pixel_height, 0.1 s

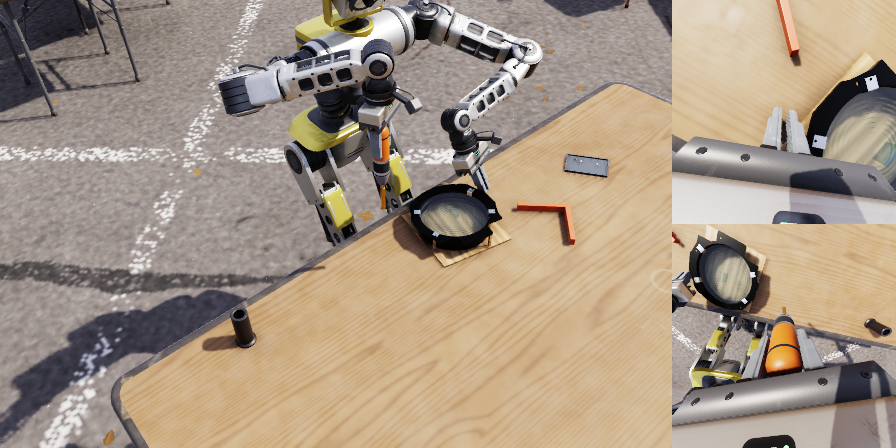R 32 835 1122, 0 100 0, -44 0 -90, 36. L 309 1151 1335, 37 90 -25, -56 0 -83, 8. Base. Camera 1188, -5 68 73, 100 8 0

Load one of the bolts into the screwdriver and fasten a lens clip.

R380145354500500500490 L482188029496500493501 B500500500
